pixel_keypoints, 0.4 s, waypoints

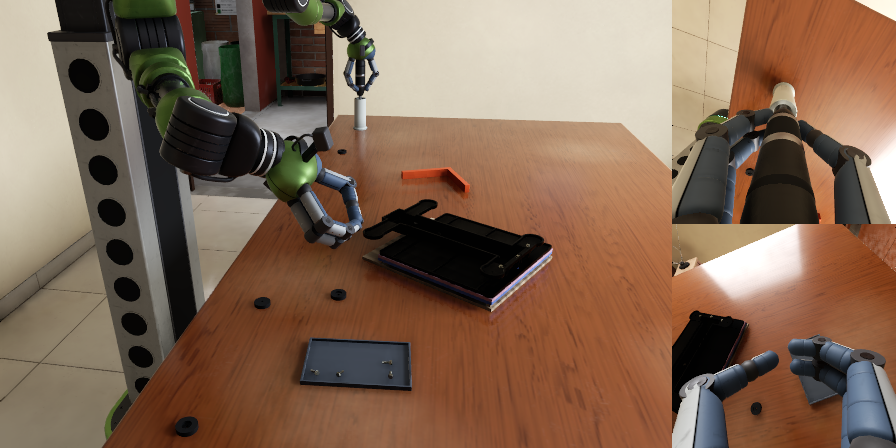R 28 7 738, 74 66 12, -35 54 -77, 10, tips 0 -14 130, 12 13 131, -12 13 131. L 81 -448 1823, 1 92 40, 100 -4 6, 19, tips 0 19 145, 12 -20 146, -12 -15 145. Base. Camera 511, -2 -91 -42

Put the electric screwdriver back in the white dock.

R453415500523498497518514502t500501500i500500500m500499500 L524240501528297501520297502t500468483i500528487m500521489 B500500500
